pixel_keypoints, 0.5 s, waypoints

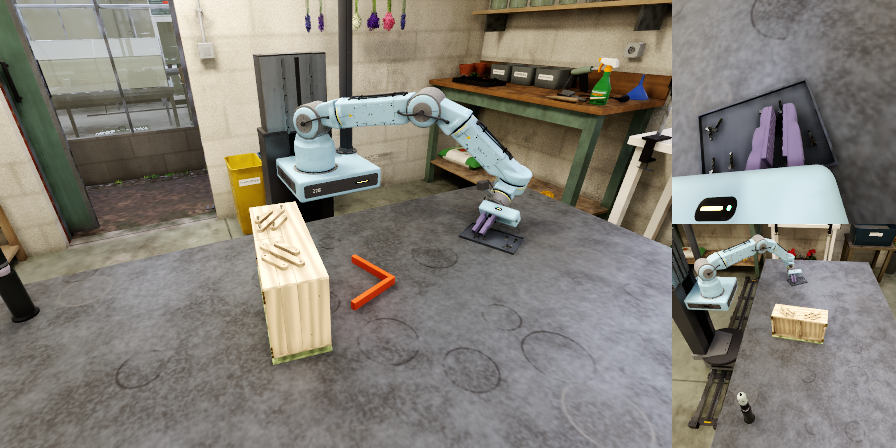R 398 15 1003, -61 76 -21, -66 -35 66, 10. Base. Camera 521, -2 -88 -48

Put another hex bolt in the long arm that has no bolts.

R661461501
